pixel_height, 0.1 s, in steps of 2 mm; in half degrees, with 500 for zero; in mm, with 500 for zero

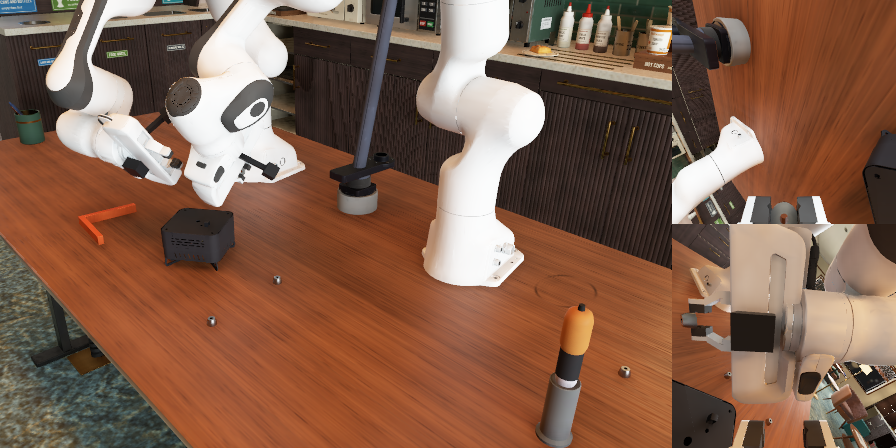R -320 395 1124, 88 6 -47, -25 -77 -58, 26. L -187 437 1170, 21 71 67, -42 69 -59, 17. Camera 1368, 1 43 90, 100 -1 0

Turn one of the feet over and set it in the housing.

R176158487499500493500 L235169469508486510494
